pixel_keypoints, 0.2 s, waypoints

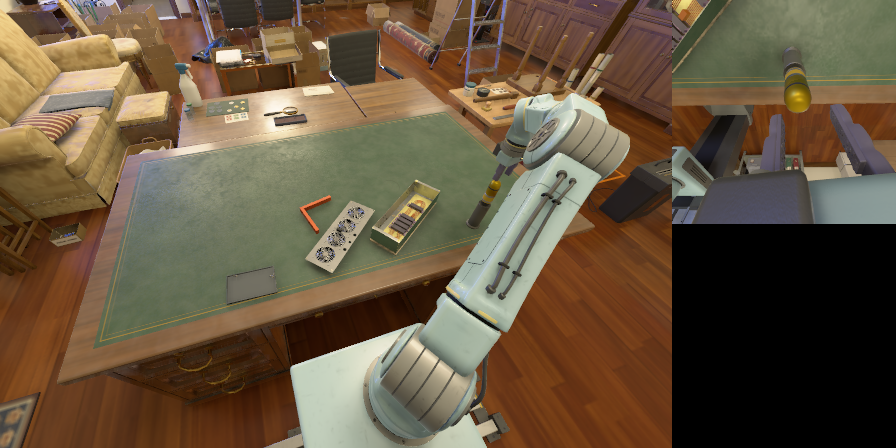R 488 -144 816, -1 65 76, 88 -36 31, 44. Base. Camera 1524, 0 -65 -76

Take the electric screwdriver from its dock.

R674389531649443528662433527 B500500500
